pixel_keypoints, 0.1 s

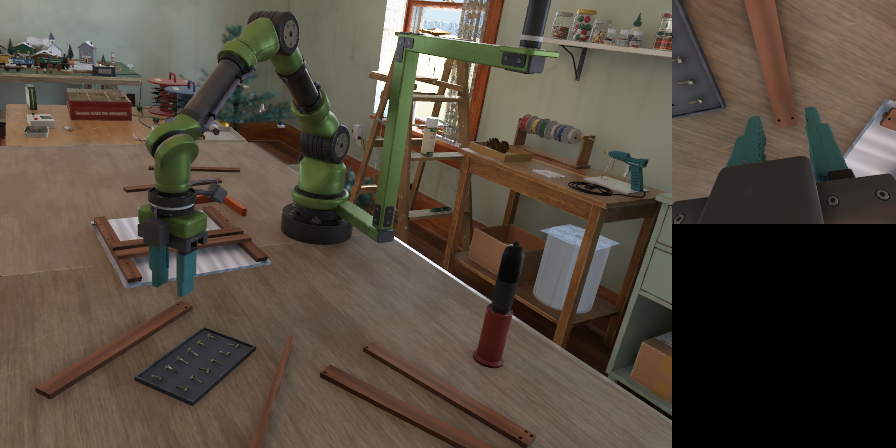R -258 91 855, -11 92 36, -89 -25 37, 40. Camera 476, 11 -93 -36

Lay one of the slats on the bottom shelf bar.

R336480499
